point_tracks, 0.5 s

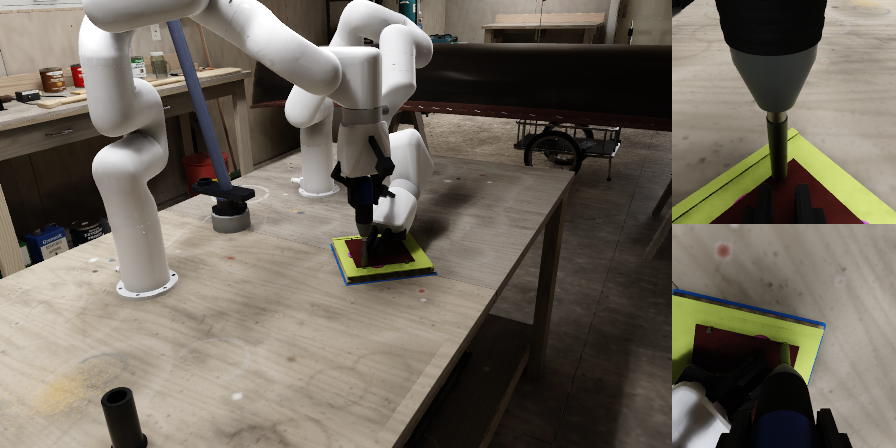R 56 -61 1077, 4 92 40, -92 18 -35, 36. L 83 48 1170, -46 72 -52, -85 -18 50, 12. Camera 555, -4 -92 -39
0: (361.8, 134.5, 1.030)
1: (375.2, 190.6, 1.087)
2: (350.0, 195.3, 1.068)
10: (394.6, 206.5, 1.233)
11: (366.4, 243.6, 1.178)
12: (379.4, 246.5, 1.162)

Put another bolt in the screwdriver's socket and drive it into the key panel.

0: (361.4, 137.9, 1.033)
1: (371.5, 194.3, 1.087)
2: (353.7, 197.7, 1.073)
10: (394.6, 206.7, 1.233)
11: (366.4, 243.7, 1.179)
12: (379.3, 246.7, 1.163)
